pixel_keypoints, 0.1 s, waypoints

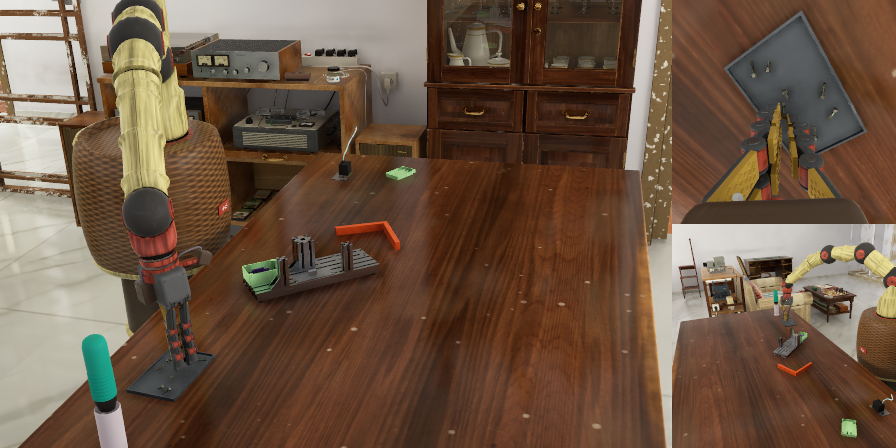R -275 235 1443, 13 92 38, -62 -22 76, 6. Base. Camera 809, -4 -92 -39

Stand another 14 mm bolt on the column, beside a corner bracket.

R344575517356668516349664511 B500500500
